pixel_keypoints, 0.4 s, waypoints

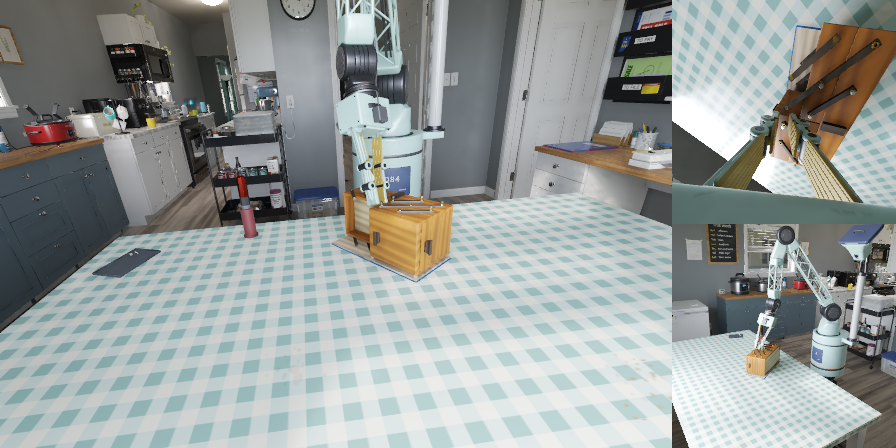R 102 -73 800, 15 99 0, 74 -11 66, 20. Base. Camera 430, -6 -92 -39

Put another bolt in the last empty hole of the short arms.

R532386500535456503543455497
